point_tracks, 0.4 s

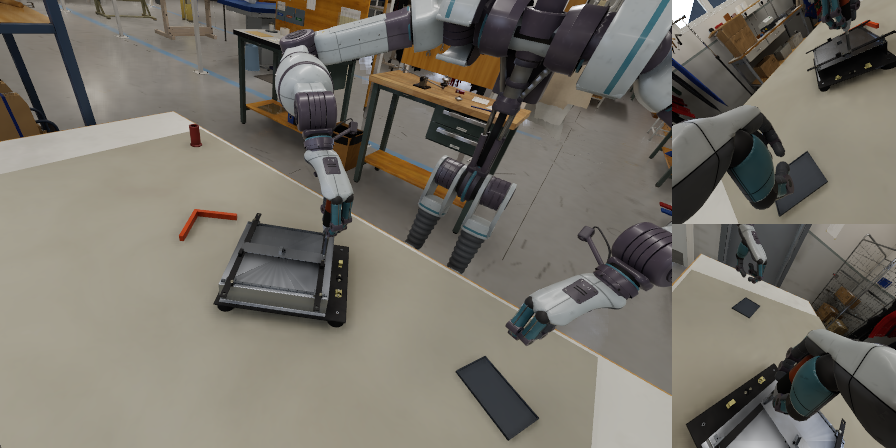R -13 -4 754, -14 78 61, 37 62 -70, 22, tips 22 35 153, 35 76 154, 9 79 154. L 377 221 631, -15 78 60, 93 -10 36, 2, tips 24 -42 133, 27 -75 135, 8 -54 93. Base. Camera 652, 15 -78 -60
0: (336.6, 177.6, 0.680)
1: (326.4, 216.1, 0.768)
2: (332.7, 226.8, 0.739)
3: (0.022, 0.035, 0.153)
4: (0.035, 0.076, 0.154)
5: (0.009, 0.079, 0.154)
10: (559.8, 295.3, 0.558)
11: (528.7, 333.0, 0.635)
12: (520.8, 335.5, 0.627)
13: (0.024, -0.042, 0.133)
14: (0.027, -0.075, 0.135)
15: (0.008, -0.054, 0.093)
base: (0.000, 0.000, 0.000)

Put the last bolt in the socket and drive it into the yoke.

0: (336.0, 178.6, 0.677)
1: (327.0, 218.9, 0.760)
2: (331.0, 225.9, 0.741)
3: (0.023, 0.060, 0.145)
4: (0.033, 0.067, 0.151)
5: (0.009, 0.065, 0.148)
10: (559.9, 295.1, 0.558)
11: (528.7, 332.9, 0.635)
12: (521.0, 335.3, 0.627)
13: (0.024, -0.043, 0.133)
14: (0.027, -0.074, 0.135)
